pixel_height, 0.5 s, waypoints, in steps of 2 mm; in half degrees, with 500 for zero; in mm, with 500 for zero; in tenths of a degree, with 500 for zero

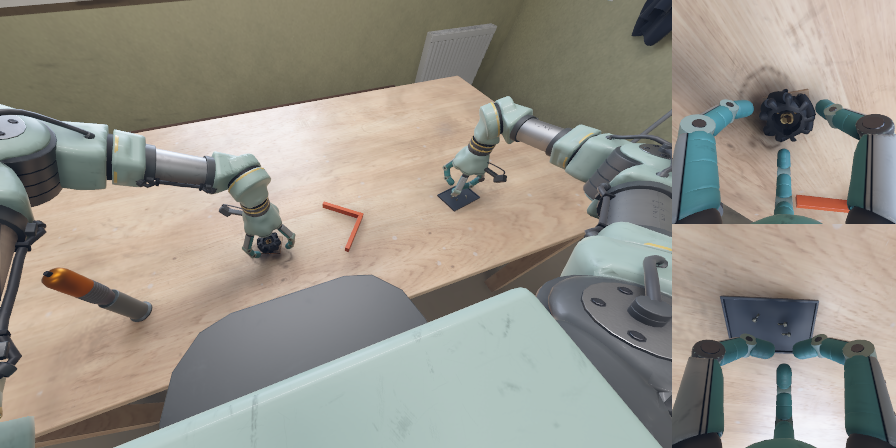R 379 554 525, -1 100 0, -100 -1 -4, 23, tips 0 -20 132, 17 10 132, -17 10 132. L -177 560 332, -1 100 0, -32 0 95, 79, tips 0 48 147, 41 -24 146, -41 -24 146. Base. Camera 1351, 0 82 57, 100 0 0

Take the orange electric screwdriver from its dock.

R454187399500500500501t500500500i500500500m500500500 L270240399500500500509t500503500i504498500m496498500 B500500500
